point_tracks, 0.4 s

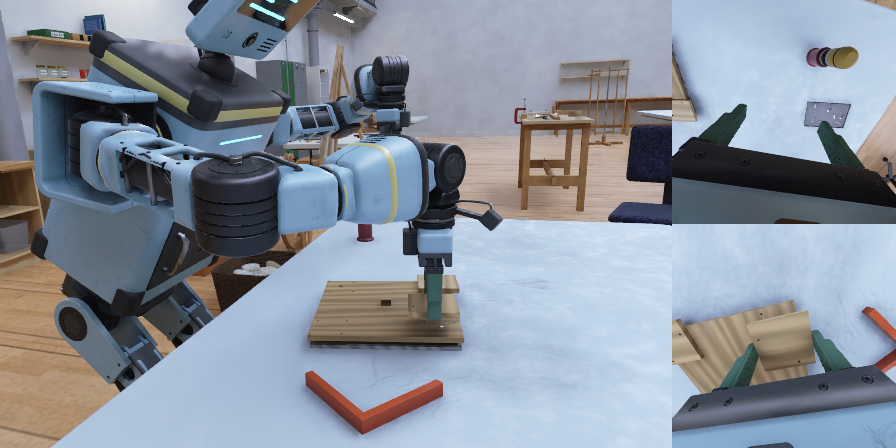R 150 118 784, 4 97 24, -12 25 -96, 74. L 139 -163 1251, 5 97 25, 31 -25 92, 100. Base. Camera 385, -4 -97 -24
0: (432.0, 224.3, 0.755)
1: (429.6, 287.9, 0.829)
2: (433.7, 311.5, 0.739)
10: (390.0, 108.0, 1.222)
11: (395.8, 154.6, 1.306)
12: (385.7, 160.8, 1.196)
base: (0.000, 0.000, 0.000)

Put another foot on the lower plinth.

0: (436.2, 228.9, 0.755)
1: (433.7, 293.2, 0.824)
2: (437.7, 314.7, 0.744)
